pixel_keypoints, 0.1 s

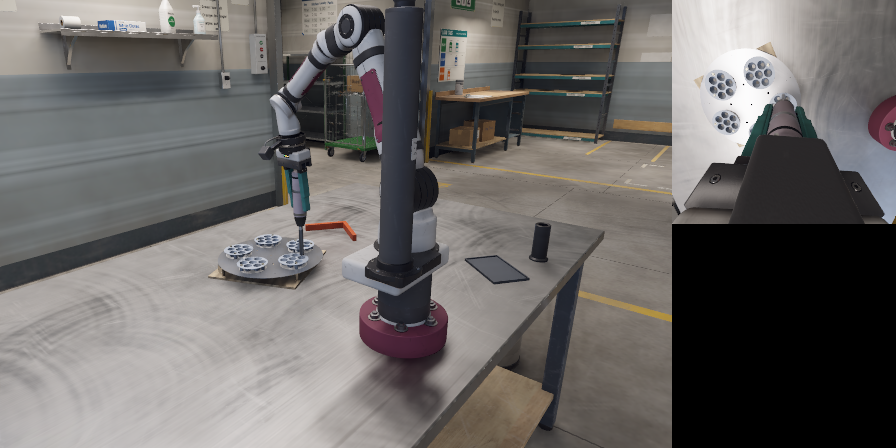R -87 -48 1159, 10 91 41, 70 22 -67, 32. Camera 510, -1 -94 -33

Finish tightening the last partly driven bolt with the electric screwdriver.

R457400500461470491467472510
